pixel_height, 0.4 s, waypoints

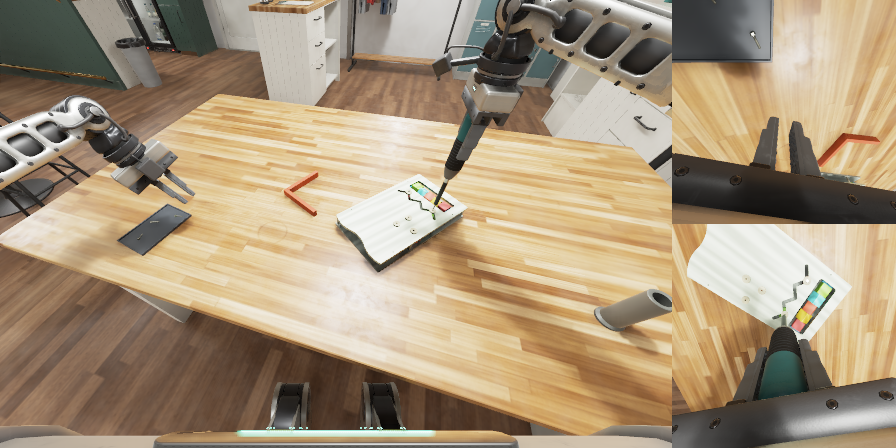R 252 252 411, 0 100 0, 17 0 99, 34. L -366 382 412, 37 93 7, 55 -28 79, 14. Base. Head 0 50. Camera 477, 0 77 64, 100 0 0

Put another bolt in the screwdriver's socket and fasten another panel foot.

R461146226500500500466 L151197090481439526500 B500500500 E500500
